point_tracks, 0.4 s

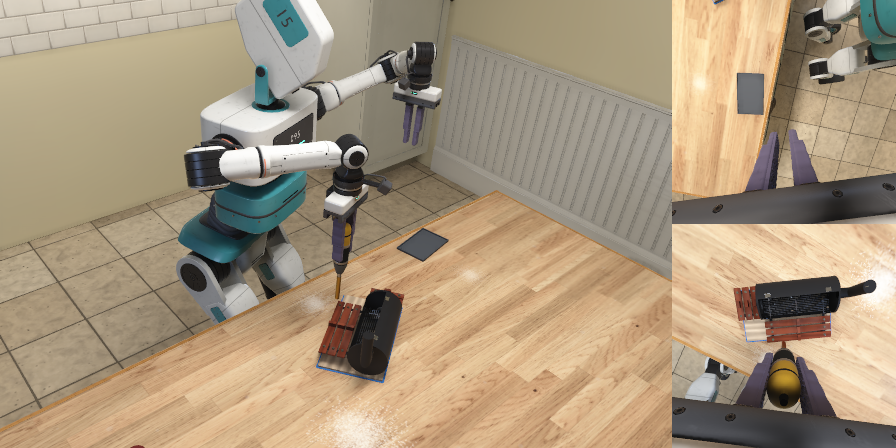R 14 62 1461, -7 83 55, -47 46 -75, 36. L 221 -251 1844, -6 83 55, -88 -31 37, 17. Base. Camera 1094, 6 -83 -55
0: (345.0, 206.2, 1.395)
1: (346.6, 243.9, 1.482)
2: (335.6, 255.5, 1.440)
10: (415.1, 100.1, 1.778)
11: (404.0, 136.7, 1.851)
12: (415.4, 139.9, 1.837)
base: (0.000, 0.000, 0.000)

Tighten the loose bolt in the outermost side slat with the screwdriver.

0: (347.1, 212.6, 1.439)
1: (348.0, 249.7, 1.522)
2: (339.1, 259.2, 1.488)
10: (415.0, 100.0, 1.778)
11: (404.0, 136.7, 1.851)
12: (415.4, 139.8, 1.837)
